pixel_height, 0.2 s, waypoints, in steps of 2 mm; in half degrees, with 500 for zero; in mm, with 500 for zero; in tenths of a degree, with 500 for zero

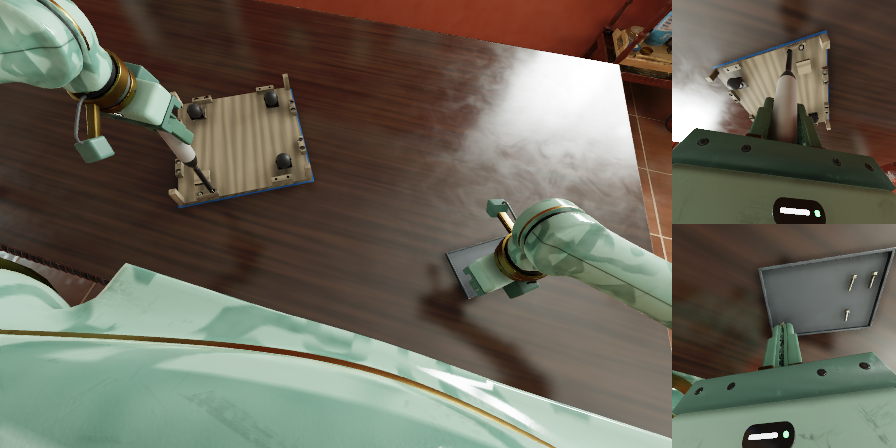R 263 527 137, 0 100 0, 93 0 38, 3. L -268 369 347, 9 95 30, -96 0 28, 30. Base. Camera 1321, 0 90 44, 100 0 0

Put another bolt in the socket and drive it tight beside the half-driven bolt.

R478281397500500500503 L175133476500500500470
